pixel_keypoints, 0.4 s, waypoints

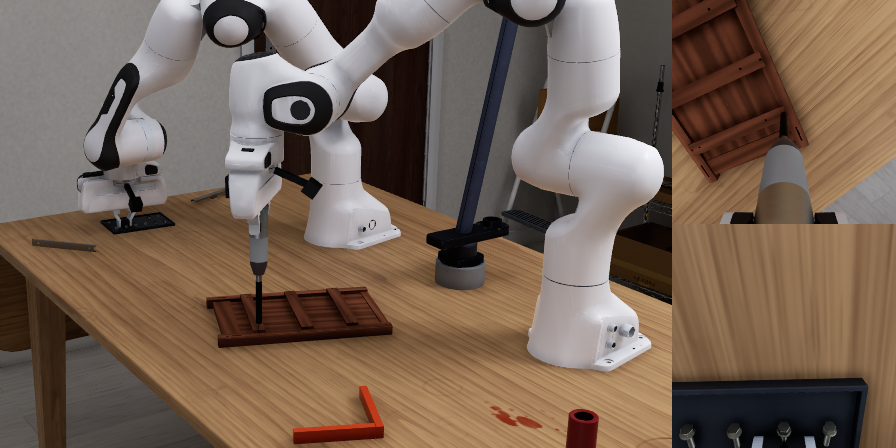R -488 -6 2462, -2 95 30, -88 13 -46, 2. L -131 -2 1808, 0 96 30, -19 29 -94, 32. Camera 774, 2 -95 -31

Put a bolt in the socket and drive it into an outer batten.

R287421500292495499286496501 L421397500421503508424497492
